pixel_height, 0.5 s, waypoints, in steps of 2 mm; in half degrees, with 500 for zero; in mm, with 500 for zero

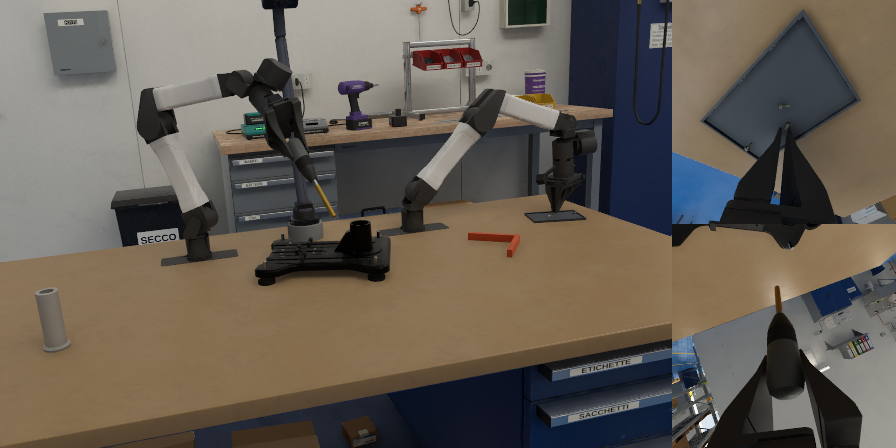R -99 207 1419, 48 48 -73, 88 -23 43, 37. L 615 472 1785, 7 100 5, -60 0 80, 7. Camera 1251, -2 26 97, 100 6 0

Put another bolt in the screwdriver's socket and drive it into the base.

R297152522500500500490 L554209388500500499500
